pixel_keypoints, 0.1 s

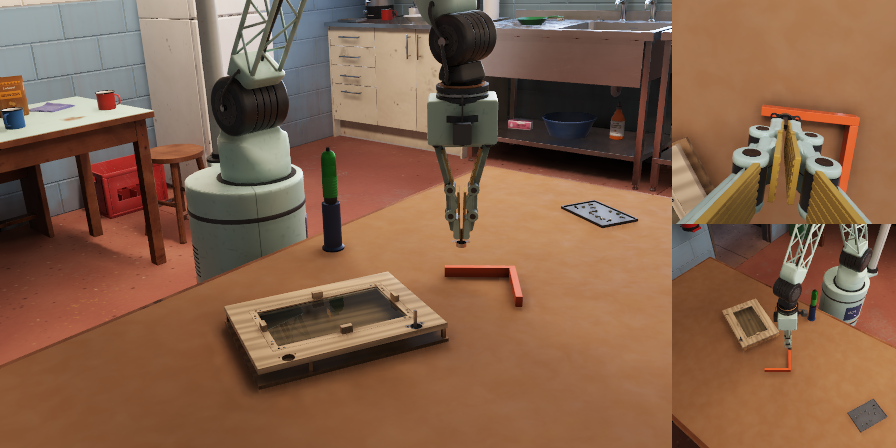R 232 3 1297, 6 93 36, 99 0 -17, 3. Base. Camera 574, -5 -94 -35

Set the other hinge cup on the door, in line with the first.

R610414467604510466614510468 B500500500
